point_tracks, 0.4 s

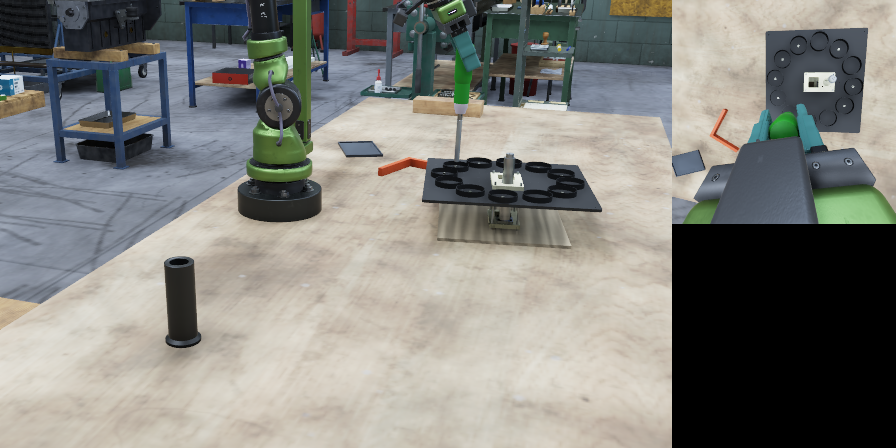R 258 -314 1518, 43 84 32, 4 34 -94, 36. Camera 504, 1 -94 -33
0: (444.3, 2.7, 1.480)
1: (465.5, 58.6, 1.545)
2: (471.3, 62.8, 1.492)

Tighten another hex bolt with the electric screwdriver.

0: (444.2, 4.1, 1.481)
1: (465.9, 60.3, 1.541)
2: (470.7, 63.8, 1.497)
